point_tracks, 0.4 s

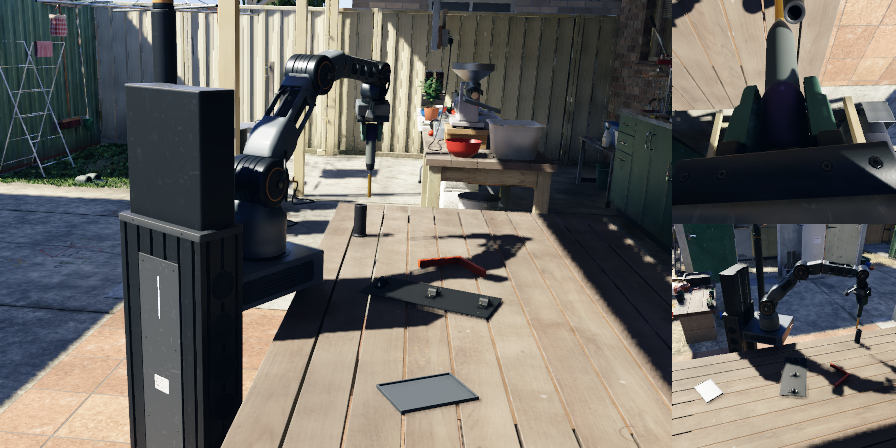R 104 -263 2046, -4 89 45, -100 0 -8, 35. Base. Camera 571, 3 -97 -25
0: (372.5, 95.2, 1.992)
1: (379.2, 134.7, 2.048)
2: (361.0, 134.5, 2.044)
base: (0.000, 0.000, 0.000)

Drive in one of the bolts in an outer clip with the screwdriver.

0: (387.5, 94.9, 1.900)
1: (389.4, 136.2, 1.953)
2: (382.4, 136.0, 1.955)
